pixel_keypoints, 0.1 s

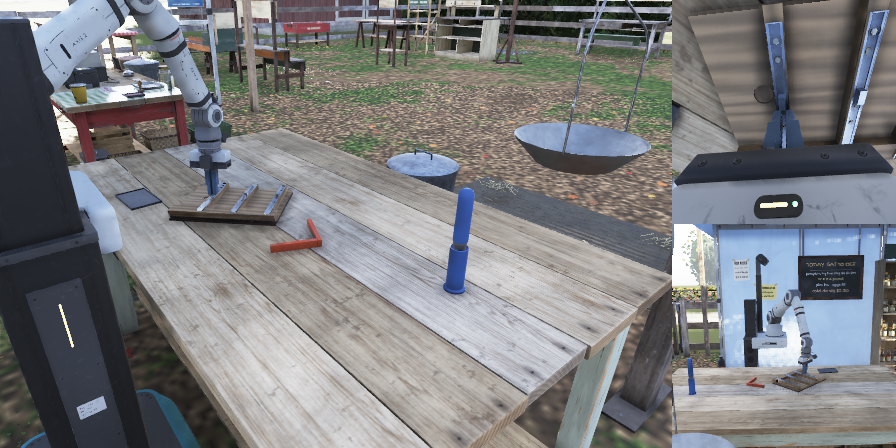R -372 -102 1417, -1 93 36, 99 6 -11, 5. Base. Camera 578, 0 -90 -44

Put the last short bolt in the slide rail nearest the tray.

R374391501375449500380450501 B500500500
